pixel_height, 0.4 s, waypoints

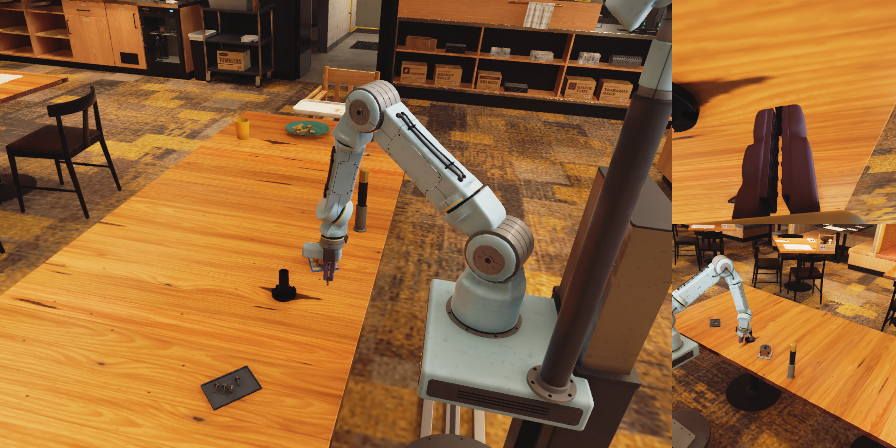R 16 811 1134, -3 98 -19, 99 0 -15, 4. Base. Camera 881, 2 49 87, 100 -4 0

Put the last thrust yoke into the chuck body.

R324255092547517489496 B500500500
